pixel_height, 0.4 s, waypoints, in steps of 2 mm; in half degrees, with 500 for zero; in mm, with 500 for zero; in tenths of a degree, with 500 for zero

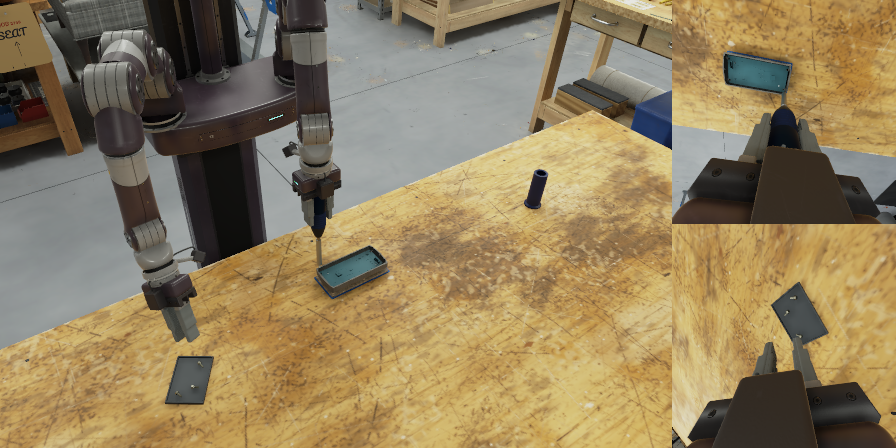R -307 900 720, 27 88 -39, -83 42 36, 26. L -44 799 972, 0 100 0, -85 0 -53, 37. Base. Camera 1767, 0 65 76, 100 0 0

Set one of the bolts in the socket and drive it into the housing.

R174344427517538507500 L317214485500500500490 B500500500
